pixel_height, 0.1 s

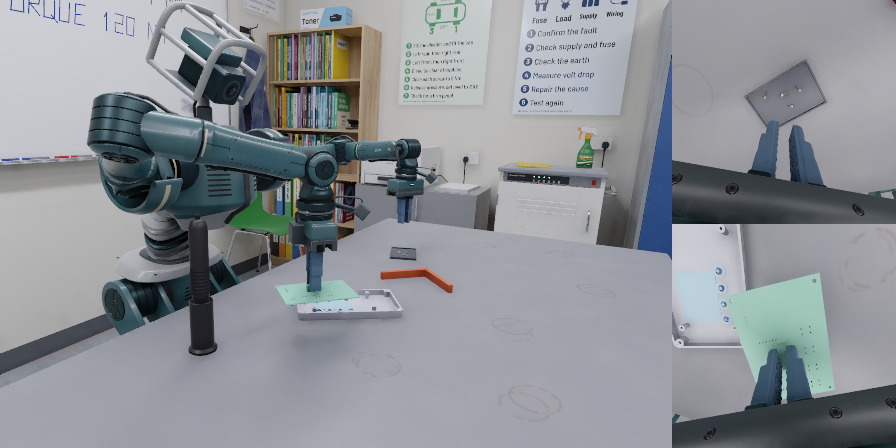R -33 279 770, 0 100 0, 34 0 -94, 7. L 212 270 1320, 0 100 0, -80 0 -60, 13. Base. Camera 379, 1 22 98, 100 -2 0

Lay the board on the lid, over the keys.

R324275096500510500493 L403218109500500500500 B500500500
